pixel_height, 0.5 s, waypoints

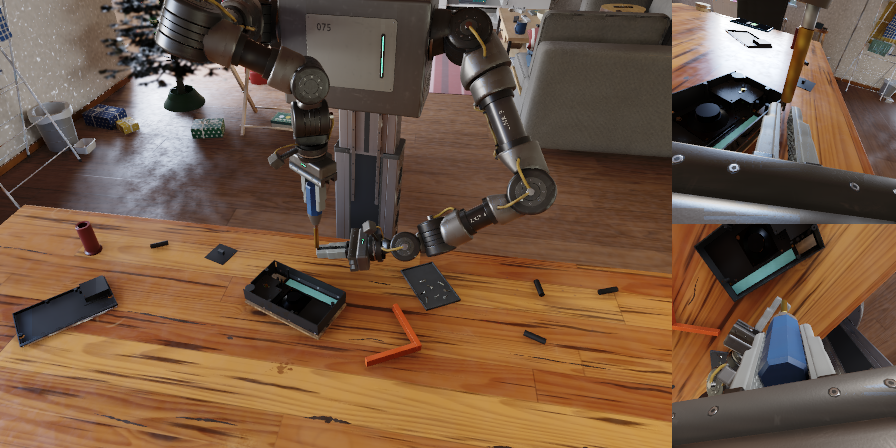R -60 638 893, 0 100 0, -67 0 74, 34. L -47 792 892, -98 16 11, 11 0 99, 9. Base. Camera 892, -1 62 78, 100 2 0

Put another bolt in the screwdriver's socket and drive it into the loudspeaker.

R308203253500500500466 L333261109494513483501 B500500500
